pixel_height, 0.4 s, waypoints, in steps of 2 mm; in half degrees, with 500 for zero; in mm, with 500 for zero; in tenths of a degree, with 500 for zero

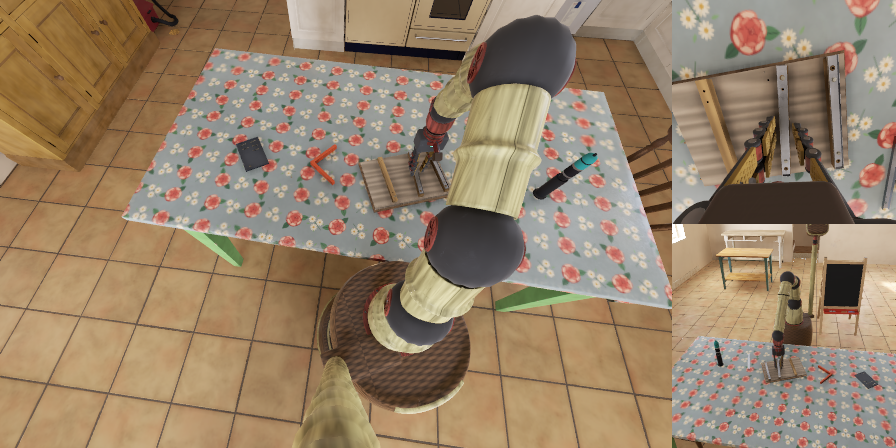R 305 806 586, 1 100 1, 100 -1 10, 27. Base. Camera 1623, 0 91 40, 100 0 0

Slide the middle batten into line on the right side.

R415169401501500500501 B500500500
